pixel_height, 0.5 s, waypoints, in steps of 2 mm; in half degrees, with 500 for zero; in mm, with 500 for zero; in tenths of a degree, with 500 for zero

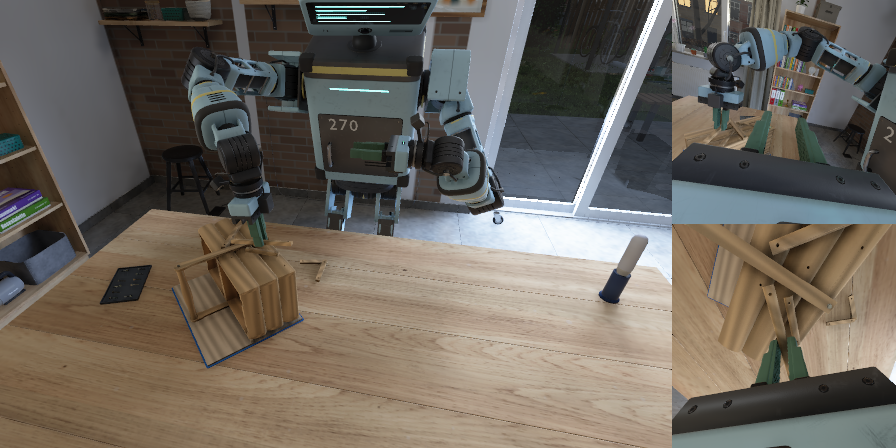R -176 484 687, 10 100 -2, 22 0 98, 12. L 49 319 817, -98 1 21, 21 0 98, 34. Base. Camera 1468, 0 54 84, 100 0 0

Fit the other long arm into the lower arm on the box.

R257249478502501511497 L356149575500501498500 B500500500
